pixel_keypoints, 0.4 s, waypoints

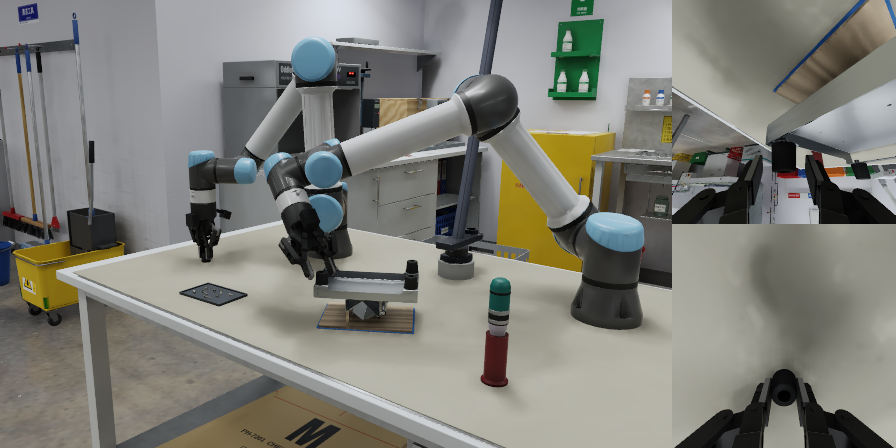R -393 80 1787, 0 98 22, 76 14 -63, 25. L -37 94 1290, 36 82 -44, 87 -11 49, 46. Camera 503, 0 -98 -22

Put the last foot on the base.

R368468490366525489373528492 L466480493500544498468551489
